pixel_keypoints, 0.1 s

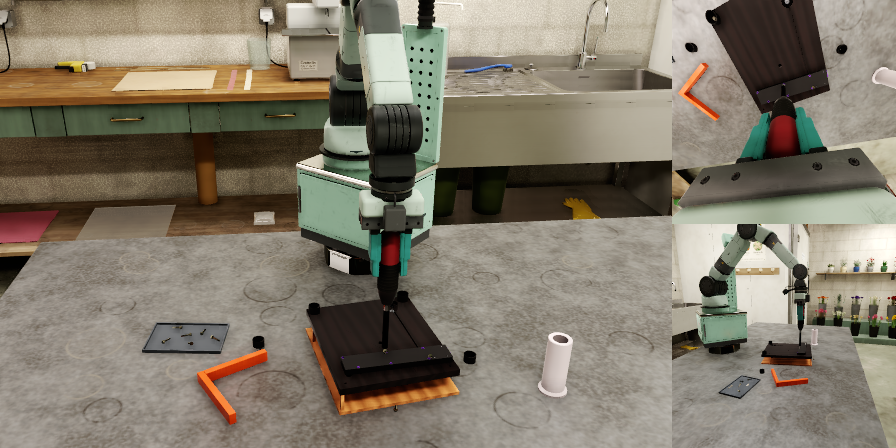R 84 68 1041, 0 93 37, 100 -2 7, 34. Camera 712, 0 -92 -40

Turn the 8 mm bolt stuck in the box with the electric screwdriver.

R554459501545564502558564500
